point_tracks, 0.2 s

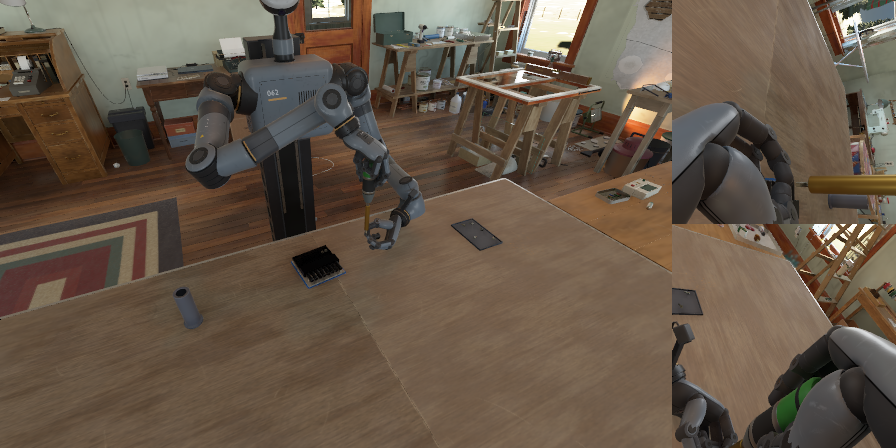R 96 -119 862, 5 79 61, 89 25 -39, 25, tips 17 18 123, 25 59 125, 6 62 124, -14 43 56. L 85 36 976, -97 5 -25, -15 -91 38, 0, tips 17 -39 107, 24 -49 108, 6 -44 71, -13 -41 62. Base. Camera 722, -2 -80 -60
0: (372.6, 134.0, 0.789)
1: (363.5, 176.1, 0.870)
2: (379.6, 179.5, 0.853)
3: (0.017, 0.018, 0.123)
4: (0.025, 0.059, 0.125)
5: (0.006, 0.062, 0.124)
6: (-0.014, 0.043, 0.056)
10: (400.6, 232.9, 1.006)
11: (363.0, 232.1, 0.979)
12: (364.2, 238.4, 0.972)
13: (0.017, -0.039, 0.107)
14: (0.024, -0.049, 0.108)
15: (0.006, -0.044, 0.071)
16: (-0.013, -0.041, 0.062)
base: (0.000, 0.000, 0.000)

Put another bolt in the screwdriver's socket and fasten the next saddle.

0: (372.5, 133.5, 0.788)
1: (366.0, 176.2, 0.867)
2: (376.9, 178.5, 0.855)
3: (0.019, 0.047, 0.115)
4: (0.025, 0.048, 0.121)
5: (0.006, 0.043, 0.114)
6: (-0.013, 0.042, 0.056)
10: (400.6, 232.8, 1.006)
11: (363.0, 232.1, 0.979)
12: (364.2, 238.3, 0.972)
13: (0.018, -0.039, 0.107)
14: (0.024, -0.049, 0.107)
